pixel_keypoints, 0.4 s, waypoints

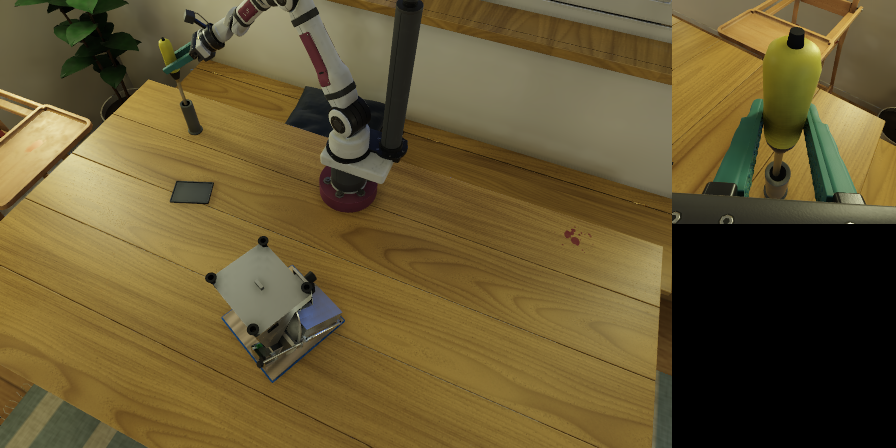R -470 -448 1267, -87 35 34, -10 -82 57, 33. Camera 1054, -1 -56 -83

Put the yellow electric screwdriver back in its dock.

R372261543340293549340286534
